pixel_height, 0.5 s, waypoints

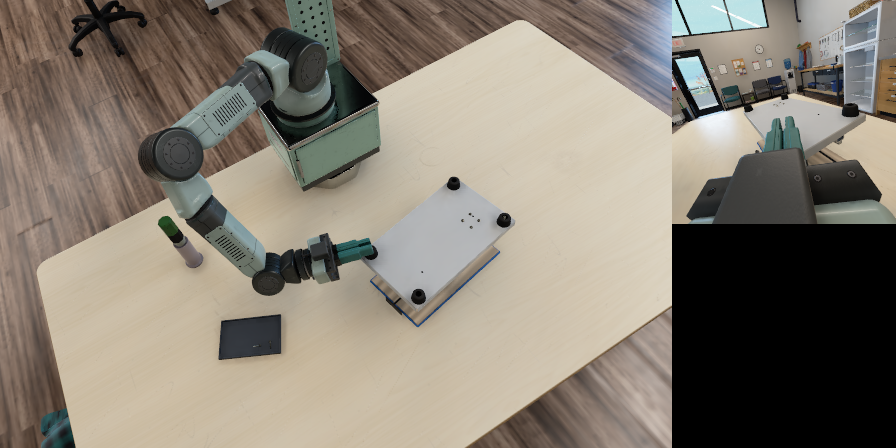R -55 914 542, 98 -10 17, 18 1 -98, 6. Camera 1084, -11 83 55, 99 13 0

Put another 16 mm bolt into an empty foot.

R365246169500500500515
